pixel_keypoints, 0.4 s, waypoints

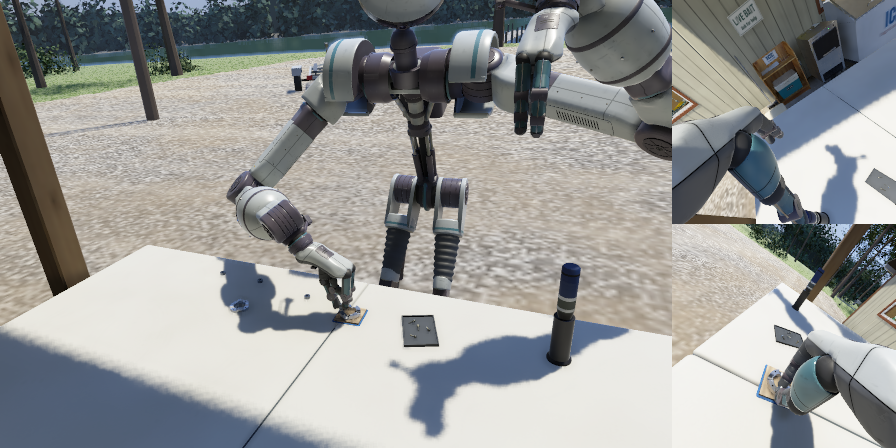R 12 196 1161, 15 92 36, 86 6 -51, 0, tips 22 46 153, 25 68 155, 9 56 78. L 331 -184 789, 8 91 40, 43 -39 81, 119, tips 21 14 152, 30 -130 154, 6 -130 154. Base. Camera 675, -8 -92 -39

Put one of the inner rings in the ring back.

R498552501t501509497i501491497m500500500 L699224500 B500500500
